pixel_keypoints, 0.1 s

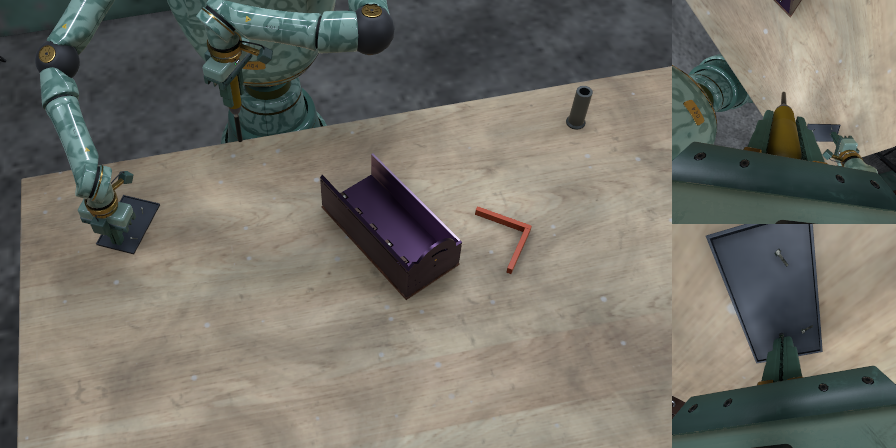R -504 33 1973, 3 58 81, 96 21 -18, 2. L -218 -273 1819, 2 59 81, -48 72 -51, 30. Base. Camera 1621, -3 -58 -81

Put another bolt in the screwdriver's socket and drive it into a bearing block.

R269473500278518500285520500 L390244500395311504399301495 B500500500
